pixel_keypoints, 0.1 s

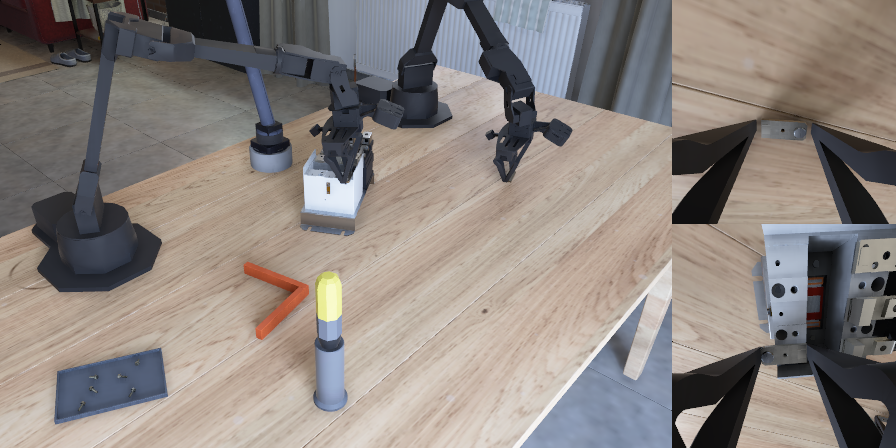R 21 -97 1161, 11 82 56, 24 -57 79, 39. L 393 -117 1377, 9 78 62, 49 -57 66, 50. Camera 664, -1 -84 -54

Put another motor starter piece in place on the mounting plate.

R503335500507432503512413497 L676352500675414494668431503
